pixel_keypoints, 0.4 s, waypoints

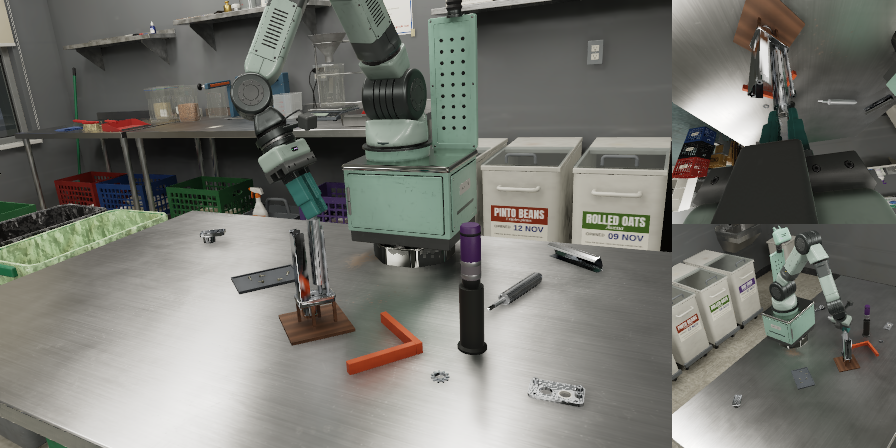R -38 -27 966, 49 87 4, 48 -30 82, 15. Camera 480, -9 -95 -29

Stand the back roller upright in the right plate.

R446391504475482506482477497
